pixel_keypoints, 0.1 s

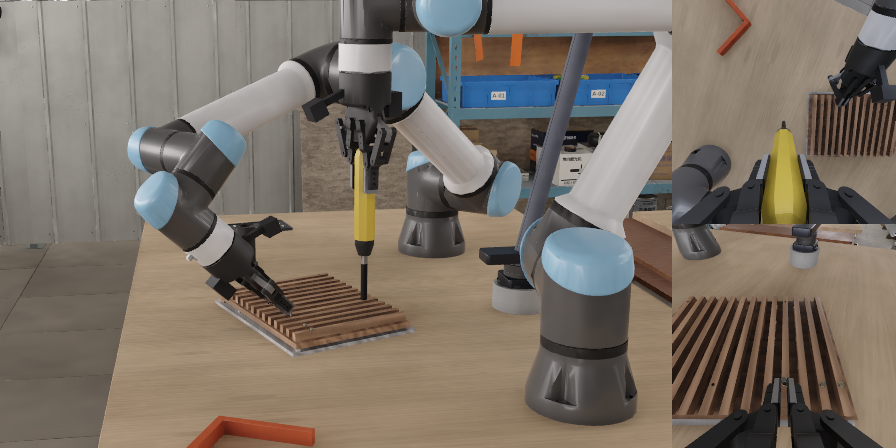R -93 126 1541, 62 60 51, 50 20 -84, 6. L 41 -72 1372, 0 97 24, -50 -21 84, 29. Camera 539, 0 -97 -23

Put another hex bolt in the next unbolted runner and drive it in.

R394551499441611498446616500 L528301500520421497534427503
